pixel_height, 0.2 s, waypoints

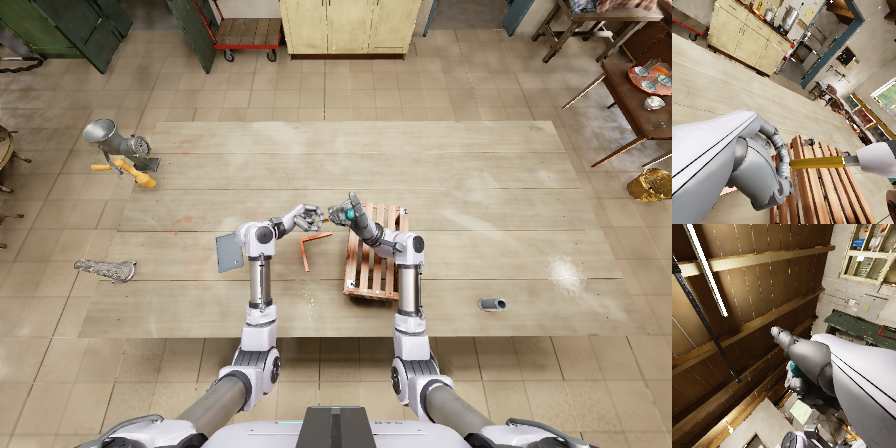R -19 473 193, -84 -42 -35, -15 -44 89, 0, tips 69 94 80, 21 32 67, 5 29 61, -10 28 58, -27 39 70. L -40 670 265, 91 38 -15, -5 -26 -96, 0, tips 16 -39 108, 21 -51 110, 5 -43 68, -12 -41 60, -27 -38 55. Base. Head 0 69. Camera 869, 0 93 36, 100 0 0

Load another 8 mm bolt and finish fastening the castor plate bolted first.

R327219397501500500501t496501500i500502497m500504498r500503497l500501497 L322221195500500500500t501497499i500502499m500500500r500500500l500500500
